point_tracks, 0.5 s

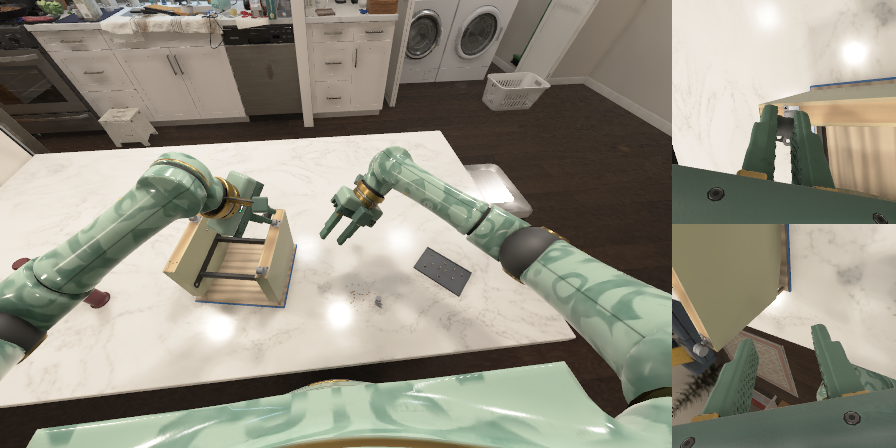R -7 30 585, -58 71 40, 77 31 56, 44. L -151 -20 531, 34 16 93, -39 92 -2, 12. Base. Camera 678, 0 -61 -79
0: (363.0, 198.4, 0.538)
1: (321.8, 231.7, 0.567)
2: (342.0, 239.0, 0.603)
10: (225.2, 200.6, 0.420)
11: (263.8, 220.8, 0.530)
12: (269.5, 207.4, 0.531)
base: (0.000, 0.000, 0.000)

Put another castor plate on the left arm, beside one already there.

0: (372.0, 225.1, 0.545)
1: (347.7, 269.7, 0.578)
2: (354.7, 254.5, 0.636)
10: (186.1, 177.9, 0.446)
11: (227.7, 202.3, 0.558)
12: (224.9, 195.3, 0.564)
